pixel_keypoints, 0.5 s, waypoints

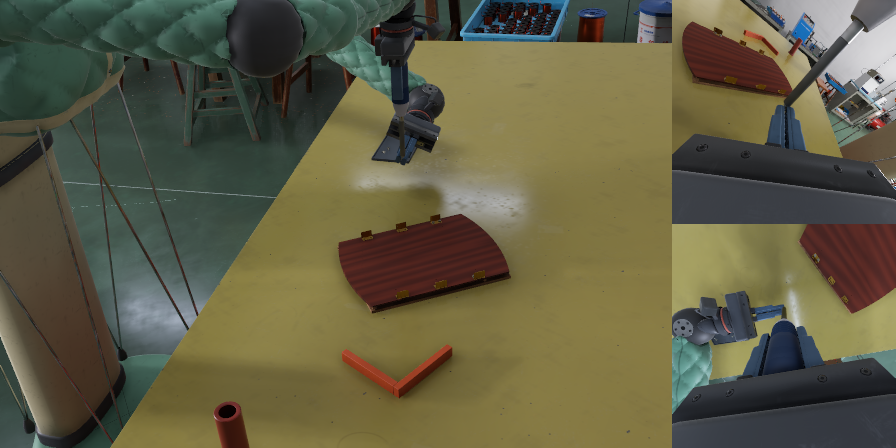R 133 -280 1590, 9 84 54, -27 54 -80, 36. L 146 -147 1690, -33 69 -64, -92 -39 6, 2. Camera 1655, -9 -84 -54

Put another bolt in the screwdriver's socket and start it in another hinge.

R560215500563295491562301509 L577350500562399500569401499
